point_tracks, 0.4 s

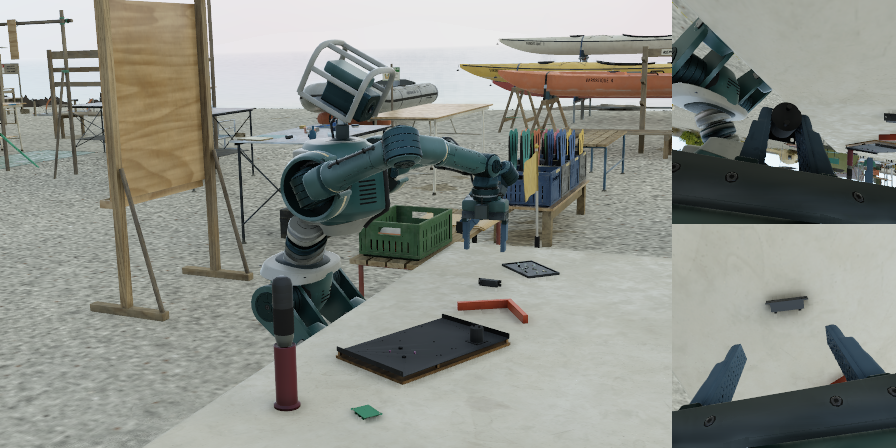R 384 56 2192, 2 98 20, 91 6 -41, 84. L 379 5 2495, -62 75 -24, 51 16 -84, 26. Base. Camera 1379, -3 -98 -20
0: (484.4, 198.8, 2.168)
1: (464.3, 243.3, 2.213)
2: (503.9, 246.2, 2.171)
10: (487.9, 194.4, 2.524)
11: (469.3, 225.9, 2.476)
12: (459.3, 223.4, 2.515)
base: (0.000, 0.000, 0.000)

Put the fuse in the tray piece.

0: (489.7, 207.7, 2.185)
1: (471.0, 251.0, 2.238)
2: (508.2, 255.3, 2.181)
10: (487.9, 194.3, 2.524)
11: (466.4, 225.1, 2.487)
12: (462.0, 224.0, 2.504)
